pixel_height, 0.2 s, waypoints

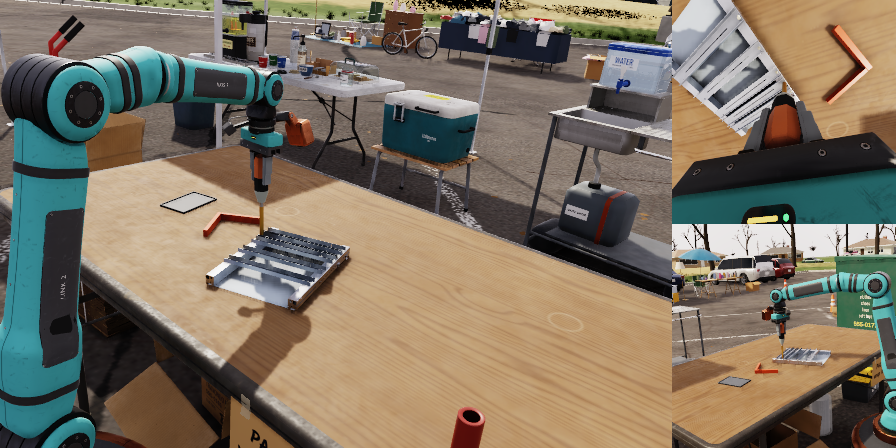R -153 467 1335, 2 100 0, -71 2 70, 34. Base. Camera 659, 3 40 92, 100 -8 0

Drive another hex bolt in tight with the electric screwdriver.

R260176192500500500490 B500500500
